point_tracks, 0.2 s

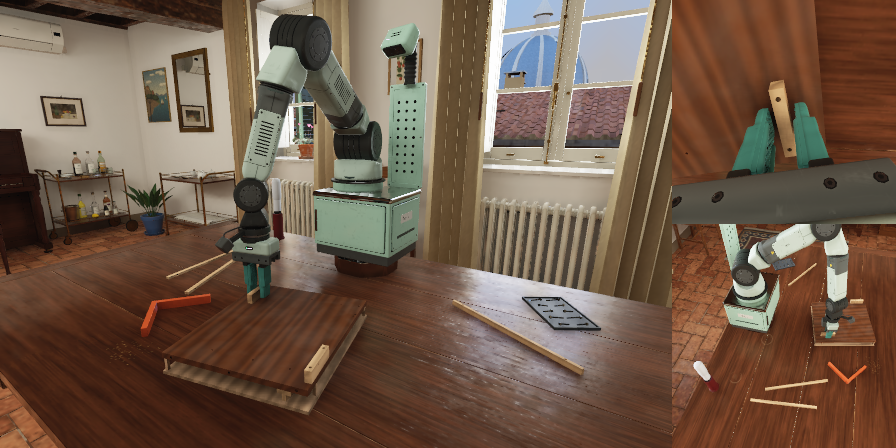R -177 151 828, 1 97 24, -93 -8 35, 23. Camera 406, -1 -97 -24
0: (254.3, 238.6, 0.799)
1: (265.9, 290.3, 0.821)
2: (249.7, 287.6, 0.836)

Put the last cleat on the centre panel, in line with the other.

0: (254.3, 238.5, 0.799)
1: (261.4, 289.5, 0.824)
2: (253.9, 288.2, 0.831)
